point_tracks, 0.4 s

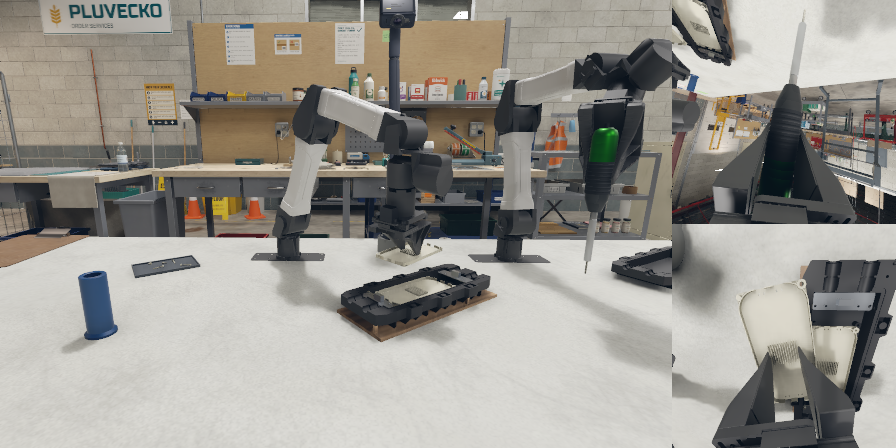R 161 51 785, 3 94 34, 72 21 -66, 35. L 435 -78 600, -57 68 -45, 72 15 -68, 35. Camera 312, 0 -98 -22
0: (411.9, 192.7, 0.744)
1: (399.0, 243.5, 0.803)
2: (420.7, 250.0, 0.767)
10: (614.8, 134.2, 0.654)
11: (619.3, 176.8, 0.581)
12: (578.8, 174.8, 0.619)

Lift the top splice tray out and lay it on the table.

0: (404.2, 188.5, 0.810)
1: (391.3, 235.9, 0.866)
2: (411.7, 240.9, 0.836)
10: (614.9, 134.2, 0.654)
11: (615.4, 176.6, 0.584)
12: (582.4, 175.0, 0.615)
